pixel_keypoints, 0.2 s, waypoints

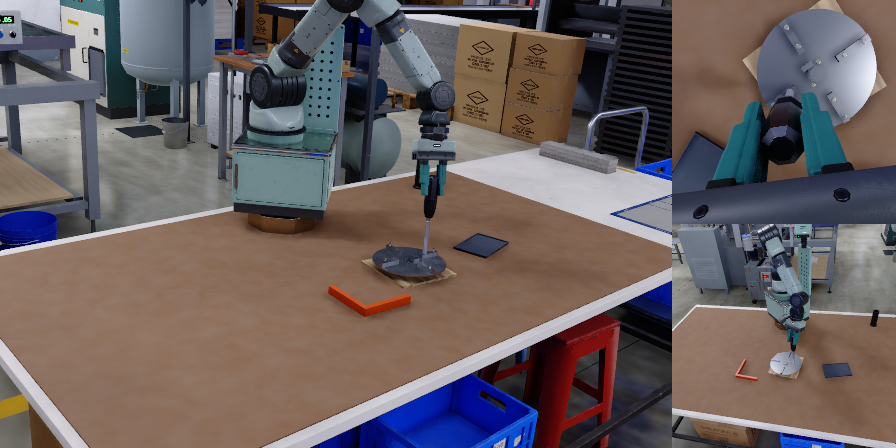R 233 -81 1821, -2 100 7, -99 -1 -17, 29. Camera 739, 7 -94 -35

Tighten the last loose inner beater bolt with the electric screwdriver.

R595376500598451499590450502
